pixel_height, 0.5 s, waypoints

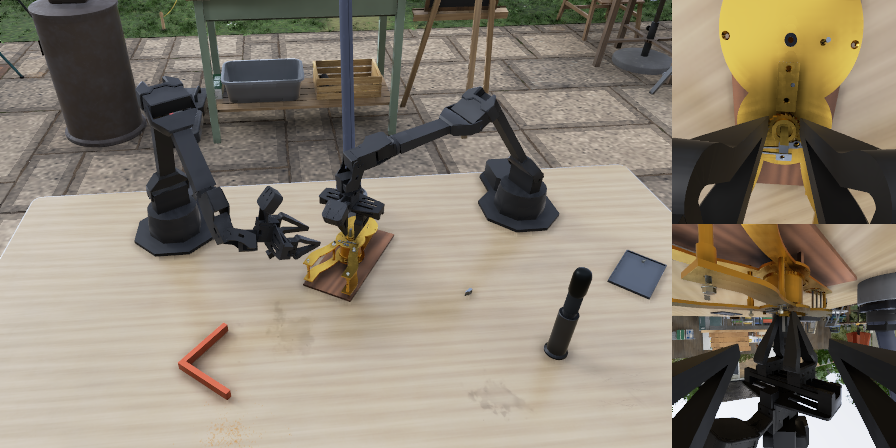R -57 800 1020, 87 30 40, -43 5 90, 66. L 38 832 1064, -1 100 1, 90 1 -44, 23. Camera 918, 0 60 80, 100 0 0

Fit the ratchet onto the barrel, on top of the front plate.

R309234117500500500500 L350234083500500500490
